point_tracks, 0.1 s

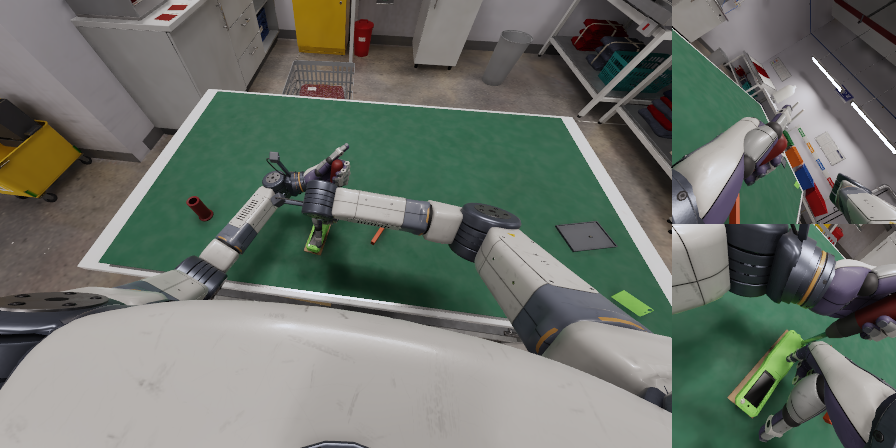R -41 16 681, -4 71 70, 12 -69 71, 71, tips 15 -12 123, 15 103 124, 6 44 74, -10 40 66, -22 39 60. L 44 -126 598, 83 36 -44, -53 75 -39, 0, tips 65 -96 78, 21 -37 80, 5 -31 70, -11 -29 67, -29 -44 76. Base. Head 9 60. Camera 658, 0 -50 -87
0: (321.1, 197.0, 0.597)
1: (318.8, 239.5, 0.648)
2: (323.8, 218.2, 0.713)
3: (0.015, -0.012, 0.123)
4: (0.015, 0.103, 0.124)
5: (0.006, 0.044, 0.074)
6: (-0.010, 0.040, 0.066)
7: (-0.022, 0.039, 0.060)
10: (316.0, 164.9, 0.650)
11: (349.6, 178.4, 0.594)
12: (353.3, 173.5, 0.602)
13: (0.065, -0.096, 0.078)
14: (0.021, -0.037, 0.080)
15: (0.005, -0.031, 0.070)
16: (-0.011, -0.029, 0.067)
17: (-0.029, -0.044, 0.076)
base: (0.000, 0.000, 0.000)
head: (0.151, 1.047)

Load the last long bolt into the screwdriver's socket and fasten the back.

0: (321.1, 197.8, 0.599)
1: (318.8, 240.3, 0.650)
2: (323.8, 218.9, 0.716)
4: (0.015, 0.106, 0.124)
7: (-0.021, 0.039, 0.060)
10: (315.6, 163.8, 0.646)
11: (349.7, 177.1, 0.591)
12: (353.4, 172.1, 0.599)
13: (0.064, -0.096, 0.079)
14: (0.021, -0.038, 0.074)
15: (0.005, -0.033, 0.064)
16: (-0.011, -0.030, 0.064)
17: (-0.029, -0.043, 0.074)
head: (0.148, 1.046)
